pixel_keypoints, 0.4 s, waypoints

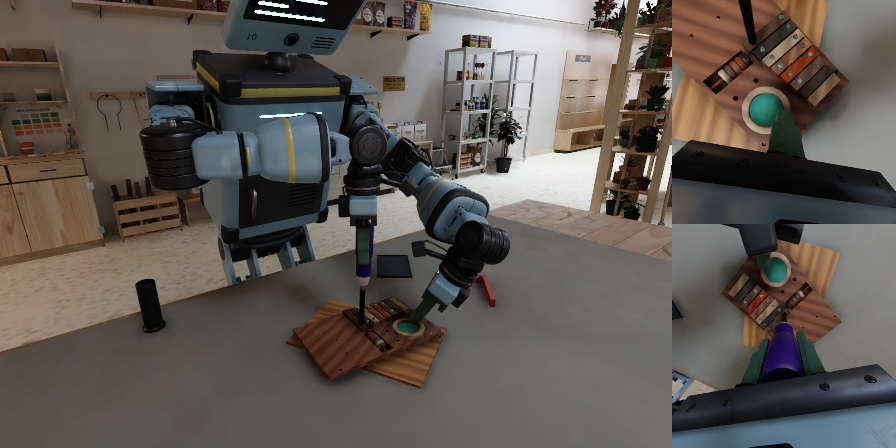R 53 57 728, 3 95 31, -5 31 -95, 34. L 170 188 779, -44 74 51, 47 -30 83, 0. Base. Camera 472, -3 -95 -31

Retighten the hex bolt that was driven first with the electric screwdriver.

R526451499526535490526546509 L615577501582630504579639497 B500500500
